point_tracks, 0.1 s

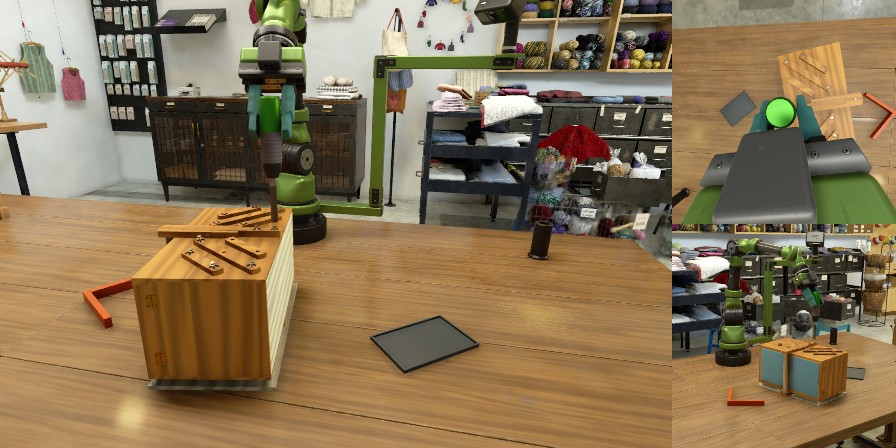R -96 -141 593, -1 96 -27, -100 0 2, 35. Camera 400, 1 -95 -33
0: (273.8, 56.8, 0.625)
1: (288.5, 126.8, 0.593)
2: (250.8, 126.9, 0.594)

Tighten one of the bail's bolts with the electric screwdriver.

0: (273.9, 59.4, 0.627)
1: (285.1, 129.4, 0.594)
2: (254.2, 129.5, 0.595)
